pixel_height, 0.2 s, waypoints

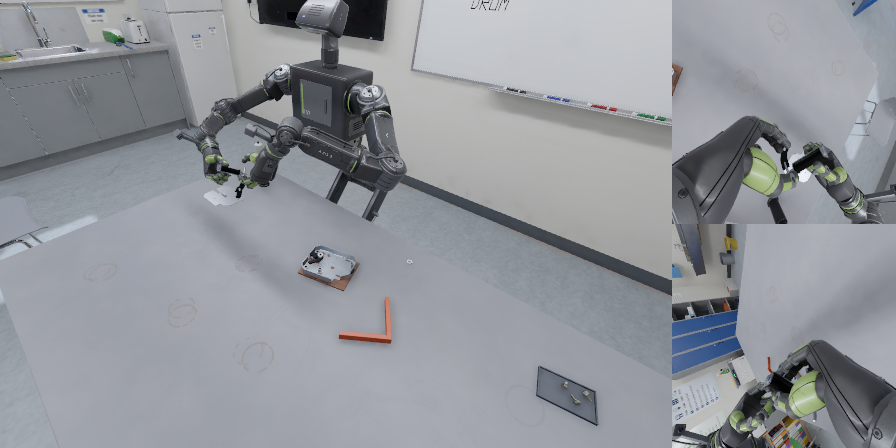R -350 489 875, 76 -24 -61, -19 81 -55, 15, tips 14 29 124, 23 59 126, 6 59 125, -10 43 56, -22 42 51. L -275 466 845, -70 34 63, 11 -82 56, 36, tips 15 -21 125, 23 -72 126, 6 -72 125, -10 -40 66, -21 -39 59. Base. Camera 714, 1 63 78, 100 -2 0

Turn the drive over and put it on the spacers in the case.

R221167233507507493485t503522492i498489496m500488494r500500500l500500500 L240167244500500500501t500500500i500500500m500500500r500500500l500500500 B500500500
